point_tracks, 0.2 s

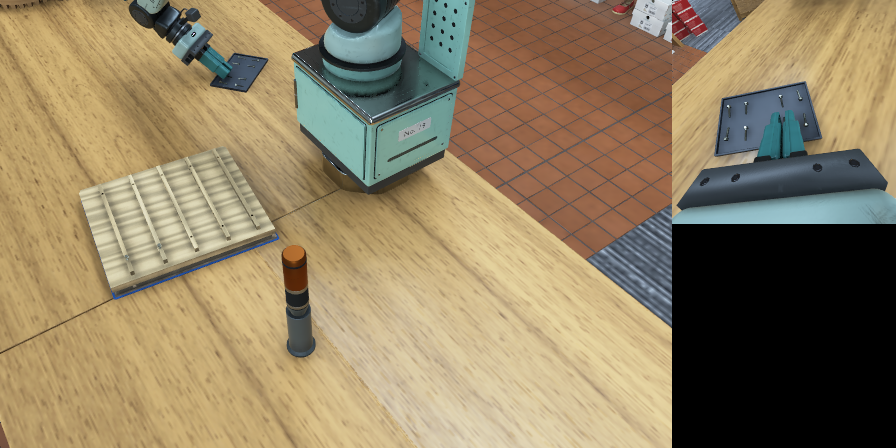R -275 -379 1585, 75 60 27, -31 69 -65, 6. Camera 912, -1 -69 -73
0: (183.8, 36.3, 1.552)
1: (225.7, 66.6, 1.593)
2: (221.2, 72.3, 1.576)

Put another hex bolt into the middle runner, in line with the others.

0: (183.1, 32.6, 1.541)
1: (224.5, 64.1, 1.581)
2: (221.0, 68.4, 1.568)
